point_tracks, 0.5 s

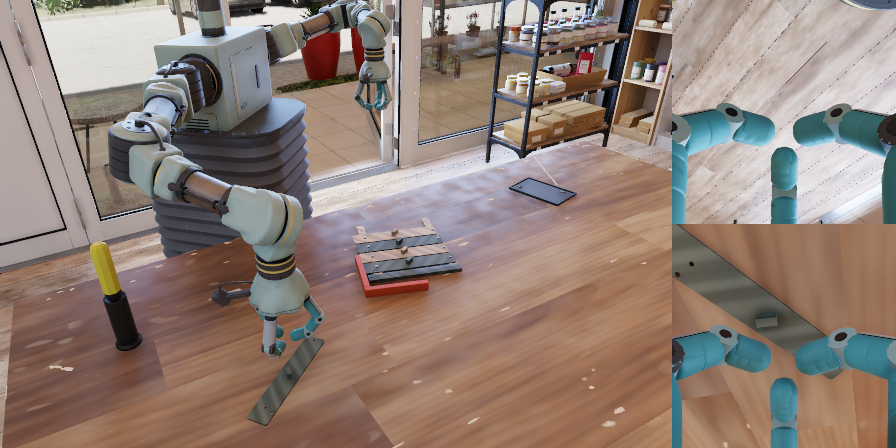R -84 198 857, 4 87 50, 29 -49 82, 18, tips 0 -18 129, 15 8 127, -15 9 127. L 121 -353 1581, 5 87 49, -98 13 -13, 15, tips 0 15 132, 13 -8 133, -14 -8 133. Base. Camera 654, -5 -87 -49
0: (277.6, 283.9, 0.797)
1: (280.1, 349.9, 0.841)
2: (288.6, 334.3, 0.873)
3: (0.000, -0.018, 0.129)
4: (0.015, 0.008, 0.127)
5: (-0.015, 0.009, 0.127)
10: (373.9, 68.5, 1.522)
11: (368.9, 108.7, 1.579)
12: (379.9, 107.6, 1.583)
13: (0.000, 0.015, 0.132)
14: (0.013, -0.008, 0.133)
15: (-0.014, -0.008, 0.133)
base: (0.000, 0.000, 0.000)

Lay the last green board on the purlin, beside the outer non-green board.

0: (279.4, 303.9, 0.795)
1: (289.2, 369.6, 0.837)
2: (284.0, 352.2, 0.872)
3: (0.000, -0.019, 0.133)
4: (0.016, 0.010, 0.133)
5: (-0.017, 0.010, 0.133)
10: (373.8, 68.4, 1.522)
11: (368.9, 108.7, 1.579)
12: (379.9, 107.5, 1.583)
base: (0.000, 0.000, 0.001)
